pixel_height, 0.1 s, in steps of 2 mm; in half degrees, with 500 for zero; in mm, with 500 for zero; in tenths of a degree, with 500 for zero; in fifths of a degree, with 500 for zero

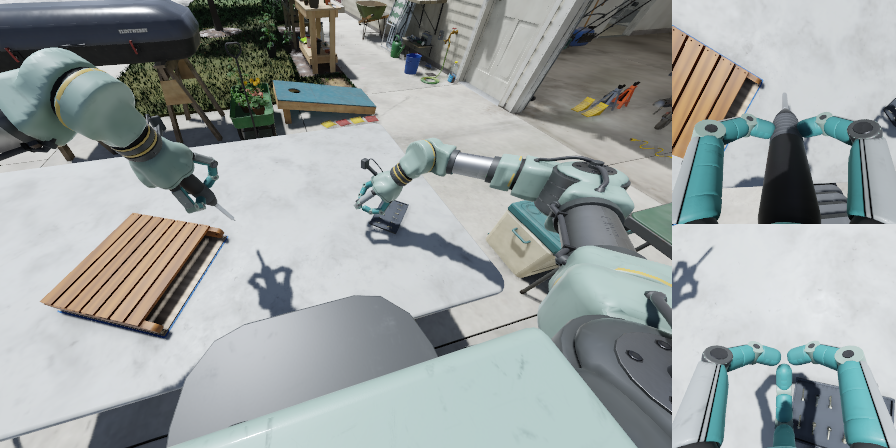R 76 509 486, -60 80 5, 63 43 65, 10, tips 0 -13 132, 11 6 133, -11 7 132. L -295 337 362, 3 95 31, 63 -26 73, 27, tips 0 24 132, 17 -9 132, -19 -10 133. Base. Head -15 50. Camera 1352, 0 77 63, 100 0 0

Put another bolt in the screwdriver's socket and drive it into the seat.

R371201419493507475501t500500500i500500500m501500500 L175198503511521508485t500485490i483512487m518513486 B500500500 E501500
